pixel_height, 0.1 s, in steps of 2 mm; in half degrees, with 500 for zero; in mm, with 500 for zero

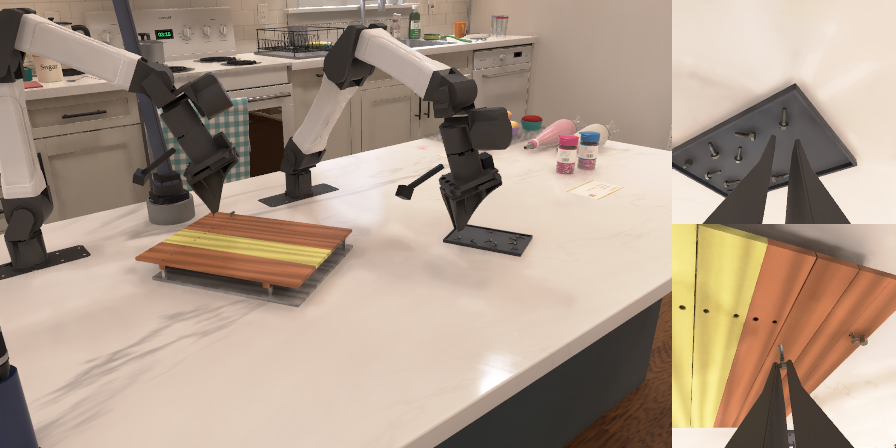R -245 367 1024, 45 89 6, -13 0 99, 6. L 223 414 1022, 30 95 7, -23 0 97, 13. Camera 1209, -1 37 93, 100 3 0

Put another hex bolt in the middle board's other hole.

R212206421500500499494 L457225396500500500500
